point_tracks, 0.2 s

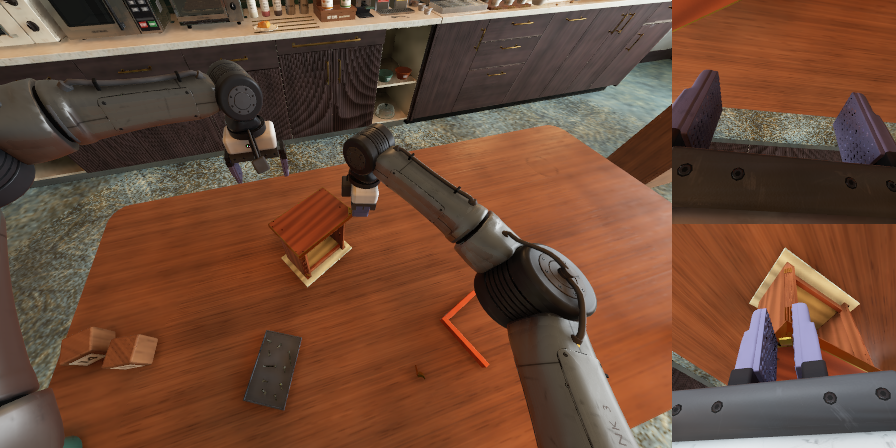R 60 -40 563, -1 57 82, -2 82 -57, 17. L -170 -122 520, 0 57 82, -97 18 -13, 94. Base. Head 17 55. Camera 647, 0 -57 -82
0: (364.5, 170.2, 0.465)
1: (358.8, 201.3, 0.574)
2: (359.4, 212.8, 0.553)
10: (244.1, 120.5, 0.422)
11: (235.6, 173.6, 0.513)
12: (286.0, 166.1, 0.528)
base: (0.000, 0.000, 0.000)
head: (0.299, 0.963)

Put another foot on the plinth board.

0: (368.0, 161.9, 0.444)
1: (361.4, 195.8, 0.553)
2: (362.2, 207.5, 0.532)
10: (244.1, 120.4, 0.422)
11: (235.6, 173.6, 0.513)
12: (286.1, 166.0, 0.528)
head: (0.302, 0.963)
